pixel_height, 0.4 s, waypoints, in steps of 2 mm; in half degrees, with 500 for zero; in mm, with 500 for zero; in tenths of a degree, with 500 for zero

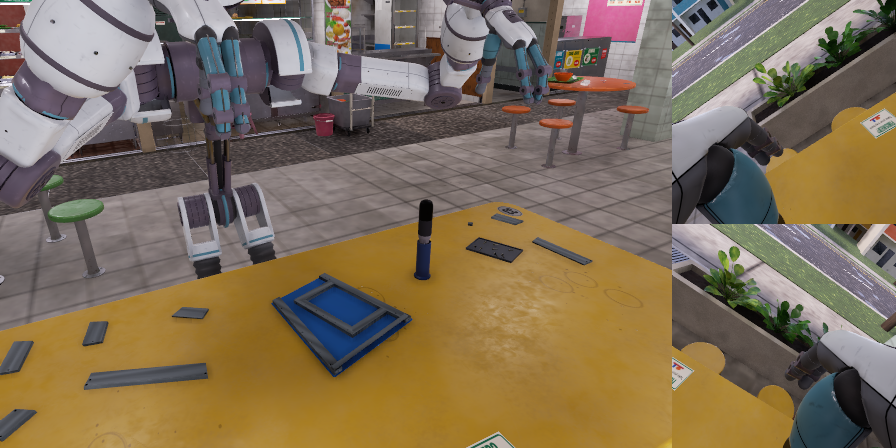R -159 115 621, 0 100 0, 47 0 -88, 119, tips 21 -13 152, 30 130 154, 6 130 155. L 358 160 1016, 0 100 0, -47 0 88, 119, tips 21 13 152, 30 -130 154, 6 -130 154. Base. Camera 1458, -1 42 91, 100 3 0

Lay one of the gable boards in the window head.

R218108673500500500500 L504089650500500500500 B453531494
